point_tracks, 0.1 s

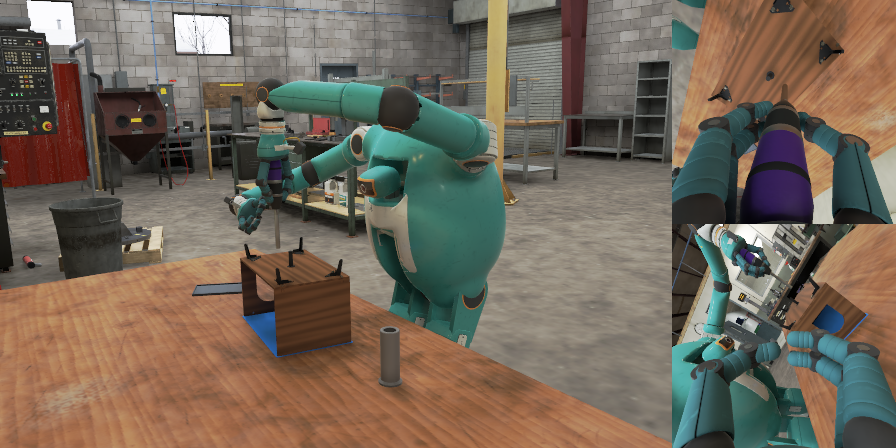R -234 -20 1808, 37 18 -91, -51 86 -4, 6, tips 0 -12 129, 12 11 131, -12 11 130. L -144 -65 1425, 1 97 24, -49 21 -85, 21, tips 0 19 144, 12 -20 146, -12 -17 146. Base. Camera 1319, -3 -98 -20
0: (246.8, 209.8, 1.918)
1: (258.6, 212.5, 1.809)
2: (254.1, 219.9, 1.808)
3: (0.000, -0.012, 0.129)
4: (0.012, 0.011, 0.131)
5: (-0.012, 0.011, 0.130)
10: (271.8, 143.9, 1.396)
11: (268.4, 196.8, 1.407)
12: (278.3, 193.8, 1.442)
13: (0.000, 0.019, 0.144)
14: (0.012, -0.020, 0.146)
15: (-0.012, -0.017, 0.146)
base: (0.000, 0.000, 0.000)

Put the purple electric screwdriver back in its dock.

0: (246.9, 209.9, 1.918)
1: (258.8, 212.6, 1.809)
2: (254.3, 220.1, 1.808)
5: (-0.012, 0.011, 0.131)
10: (284.5, 145.0, 1.357)
11: (282.6, 198.7, 1.375)
12: (289.6, 196.8, 1.396)
13: (0.000, -0.010, 0.129)
14: (0.012, 0.007, 0.134)
15: (-0.012, 0.003, 0.137)
